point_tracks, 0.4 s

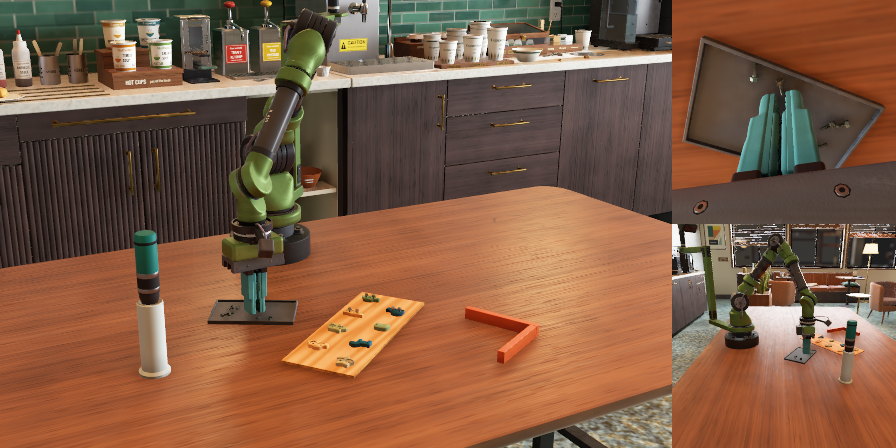R -141 140 1491, 0 95 30, -86 15 -48, 6. Camera 605, 0 -95 -30
0: (251.4, 237.9, 1.455)
1: (260.3, 302.1, 1.497)
2: (246.5, 305.1, 1.484)

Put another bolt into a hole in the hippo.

0: (251.5, 243.2, 1.458)
1: (260.9, 307.1, 1.500)
2: (246.1, 310.3, 1.487)
